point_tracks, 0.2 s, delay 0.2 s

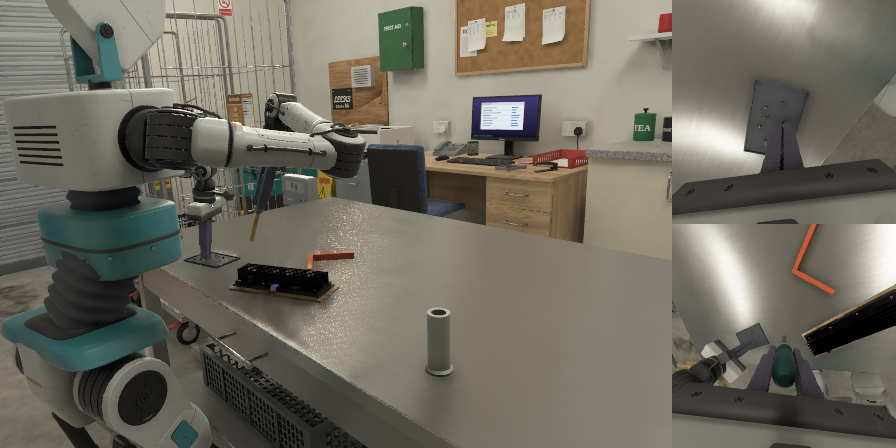R -198 -63 1354, -27 84 47, 31 54 -78, 30. L -391 92 1552, -5 96 28, -25 26 -93, 2. Base. Camera 472, -6 -97 -25
0: (269.4, 157.9, 1.298)
1: (257.8, 194.3, 1.374)
2: (261.6, 203.9, 1.334)
10: (204.1, 215.0, 1.519)
11: (203.1, 254.7, 1.542)
12: (206.5, 252.4, 1.562)
base: (0.000, 0.000, 0.000)

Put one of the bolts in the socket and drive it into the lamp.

0: (269.3, 157.5, 1.297)
1: (258.8, 196.8, 1.361)
2: (260.3, 200.6, 1.345)
10: (199.9, 206.3, 1.507)
11: (207.4, 246.6, 1.521)
12: (211.3, 244.6, 1.539)
